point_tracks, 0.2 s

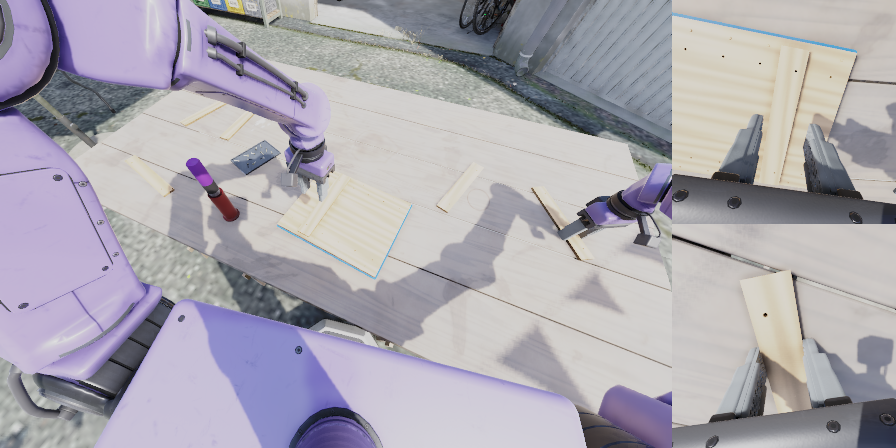R 661 27 624, 0 50 86, -100 6 -4, 37. L -54 -83 558, 1 51 86, -86 -43 26, 41. Base. Camera 1326, 0 -51 -86
0: (619.4, 208.6, 0.521)
1: (581.9, 232.0, 0.625)
2: (562.3, 233.3, 0.623)
10: (307.8, 152.1, 0.455)
11: (303.1, 185.0, 0.566)
12: (323.6, 194.6, 0.550)
base: (0.000, 0.000, 0.000)

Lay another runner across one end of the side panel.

0: (625.2, 205.2, 0.509)
1: (584.2, 229.8, 0.613)
2: (567.7, 230.8, 0.612)
